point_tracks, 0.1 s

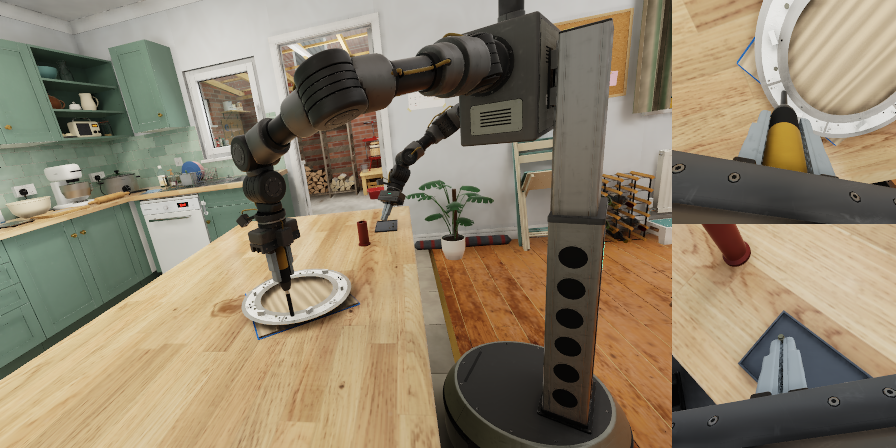R 209 -26 1399, -35 93 -14, -64 -13 76, 2. L -125 116 767, 15 95 27, 63 -31 71, 30. Base. Camera 440, -15 -95 -28
0: (392.3, 191.7, 1.415)
1: (385.2, 217.3, 1.390)
2: (381.4, 216.7, 1.407)
10: (271.7, 224.0, 0.734)
11: (289.9, 267.7, 0.785)
12: (274.1, 276.5, 0.750)
base: (0.000, 0.000, 0.000)

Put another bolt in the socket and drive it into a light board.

0: (392.1, 191.8, 1.415)
1: (384.9, 217.4, 1.391)
2: (381.4, 216.8, 1.406)
10: (271.5, 222.0, 0.734)
11: (285.3, 268.3, 0.774)
12: (278.6, 272.0, 0.759)
